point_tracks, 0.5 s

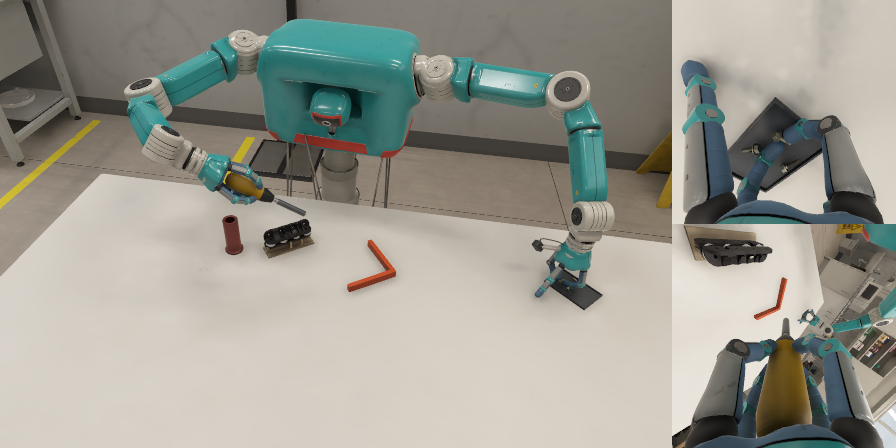R -187 -76 1098, 83 42 38, 54 -42 -73, 28, tips 0 -19 123, 21 0 122, 0 22 122, -21 0 122. L 569 147 1224, -2 77 64, -54 -55 64, 5, tips 0 9 111, 92 0 112, 0 -9 111, -96 0 109. Base. Camera 1649, 2 -77 -64
0: (203.5, 165.3, 1.053)
1: (248.3, 194.6, 1.116)
2: (257.3, 184.6, 1.081)
3: (0.000, -0.019, 0.123)
4: (0.021, 0.000, 0.122)
5: (0.000, 0.022, 0.122)
6: (-0.021, 0.000, 0.122)
10: (576.6, 246.1, 1.147)
11: (556.2, 278.2, 1.232)
12: (564.4, 284.3, 1.216)
13: (0.000, 0.009, 0.111)
14: (0.092, 0.000, 0.112)
15: (0.000, -0.009, 0.111)
16: (-0.096, 0.000, 0.109)
base: (0.000, 0.000, 0.000)

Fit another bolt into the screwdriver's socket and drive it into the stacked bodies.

0: (203.5, 165.0, 1.053)
1: (249.7, 192.9, 1.110)
2: (255.9, 185.9, 1.086)
3: (0.000, 0.007, 0.106)
4: (-0.013, -0.002, 0.099)
5: (-0.001, -0.013, 0.098)
6: (0.013, -0.002, 0.098)
10: (576.4, 246.5, 1.148)
11: (556.9, 279.1, 1.231)
12: (563.5, 284.1, 1.218)
13: (0.000, 0.002, 0.107)
14: (0.093, 0.000, 0.111)
15: (0.000, 0.001, 0.105)
16: (-0.093, 0.000, 0.111)
